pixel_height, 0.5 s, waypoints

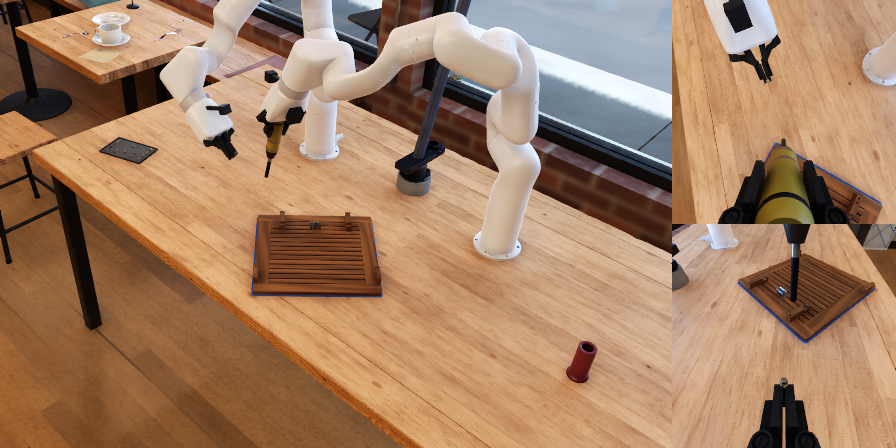R -242 1004 1654, 63 61 -48, -61 0 -79, 2. L -101 852 1528, -28 89 34, 85 7 52, 33. Camera 1137, 3 60 80, 100 -6 0

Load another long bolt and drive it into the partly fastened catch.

R228149133500500500498 L263107311514527534467
